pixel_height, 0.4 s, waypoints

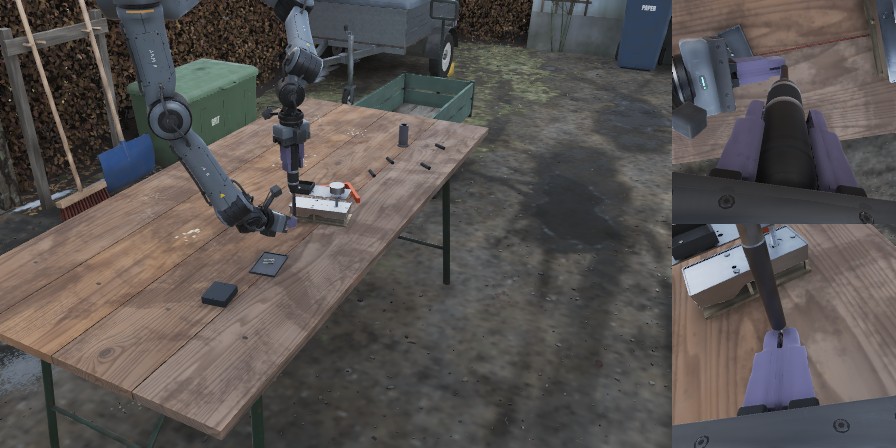R -127 879 1609, 52 46 72, 81 0 -59, 2. L -118 702 1620, 1 100 0, 74 0 67, 33. Base. Camera 975, 0 48 88, 100 0 0

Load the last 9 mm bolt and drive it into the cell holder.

R291221095499500501503 L292164271500512500467 B500500500
